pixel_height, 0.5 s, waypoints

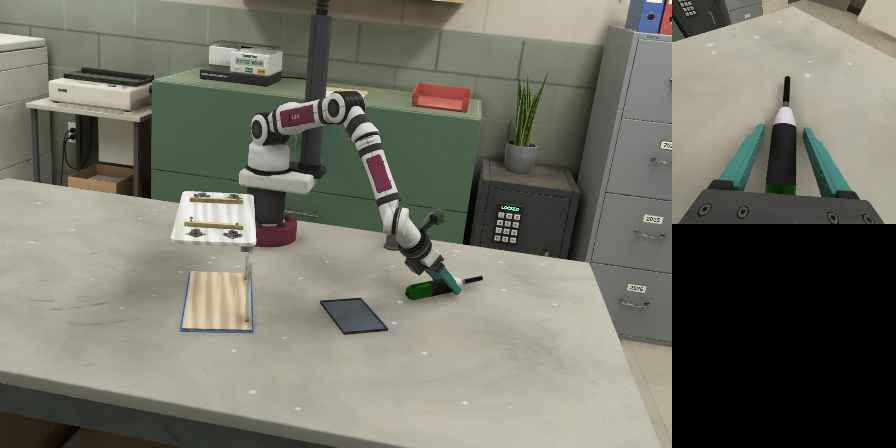R 312 646 1558, 59 70 40, 55 0 -83, 56. Camera 669, 3 32 95, 100 -9 0

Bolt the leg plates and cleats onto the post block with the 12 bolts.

R442283023499500500500
